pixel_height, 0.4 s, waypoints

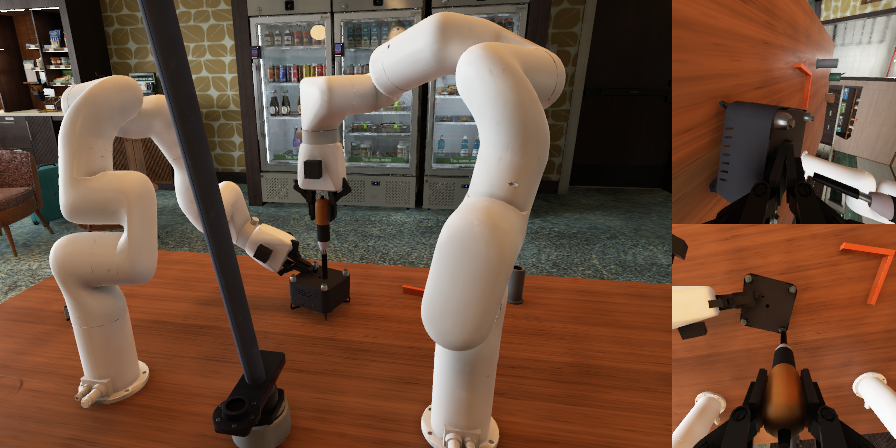R -36 299 962, 0 100 0, 94 -1 -35, 34. L -96 484 1062, 86 46 -22, 45 -89 -11, 4. Camera 582, -1 33 94, 100 2 0

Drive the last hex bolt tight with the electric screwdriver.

R321201300500501500466 L302267094500500501502
